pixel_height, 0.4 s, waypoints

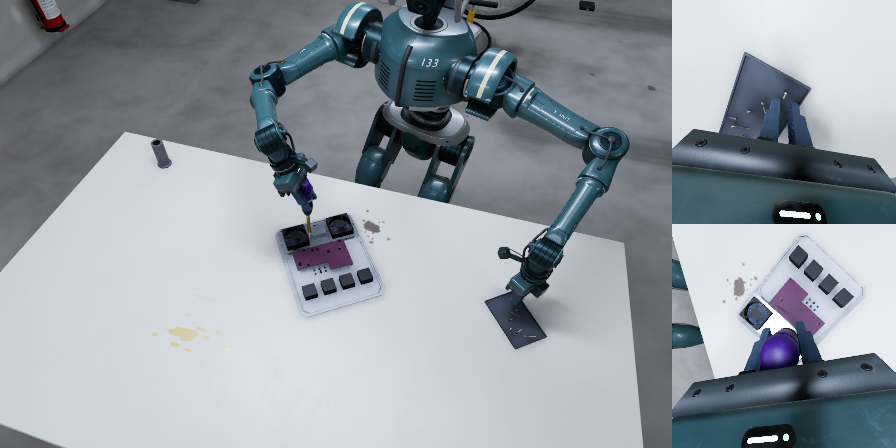R -70 927 811, 40 91 -13, -30 0 -95, 32. L 486 1101 622, -1 100 1, 81 0 58, 13. Base. Camera 1136, 0 78 62, 100 0 0

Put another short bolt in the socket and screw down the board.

R307201202500500502468 L516298029499500500500
